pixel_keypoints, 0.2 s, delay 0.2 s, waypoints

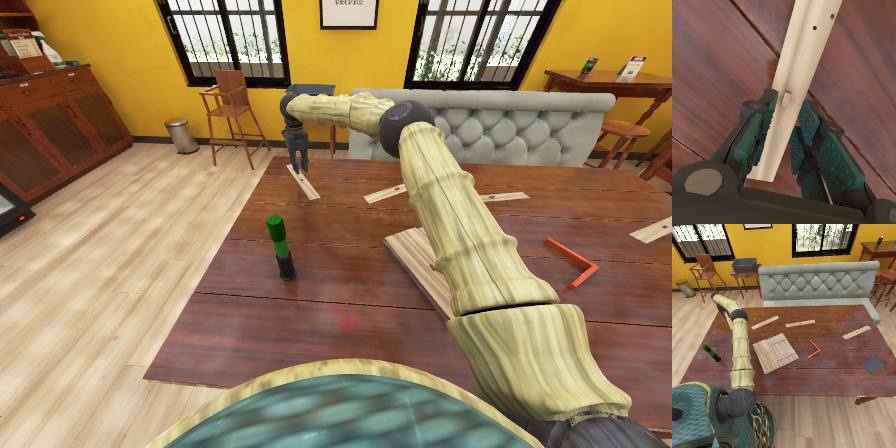R -152 -240 945, 1 73 68, 89 -32 33, 24. Base. Camera 548, 0 -72 -69

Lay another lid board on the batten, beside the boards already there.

R460381524458423523468419522 B500500500
